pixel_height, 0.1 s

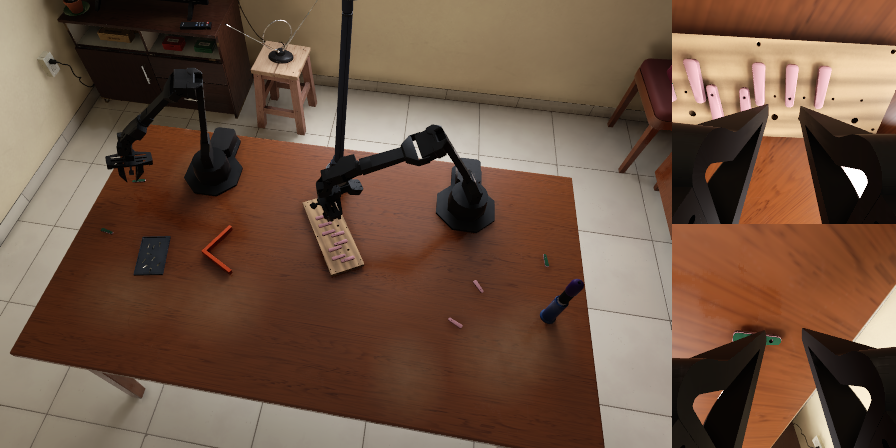R -763 1355 1104, -27 96 -6, -88 -28 -38, 30. L -35 1320 907, 0 100 0, -33 0 94, 26. Camera 1395, -1 83 55, 100 1 0

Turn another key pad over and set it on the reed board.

R131177037491528502501 L328215074500500500500
